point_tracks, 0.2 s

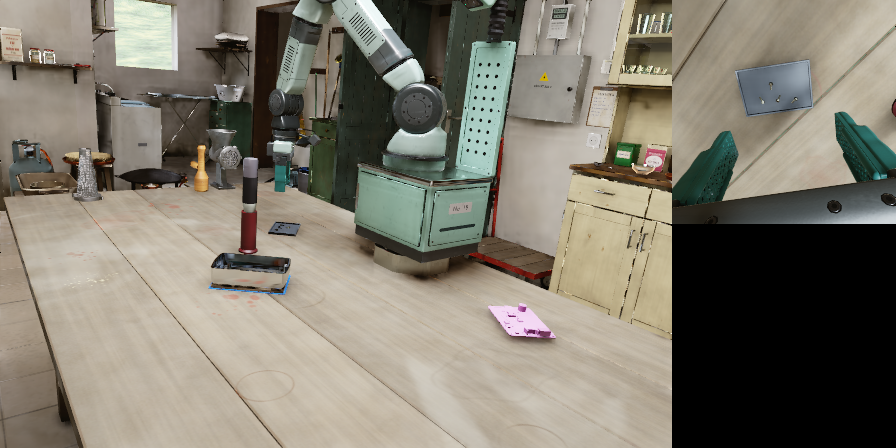R -152 -114 1421, -8 96 26, -2 26 -96, 94. Camera 420, 8 -96 -27
0: (283.4, 140.3, 1.390)
1: (283.7, 179.3, 1.476)
2: (278.7, 186.8, 1.366)

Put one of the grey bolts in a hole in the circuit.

0: (281.4, 157.1, 1.410)
1: (282.4, 194.6, 1.497)
2: (276.0, 203.1, 1.387)
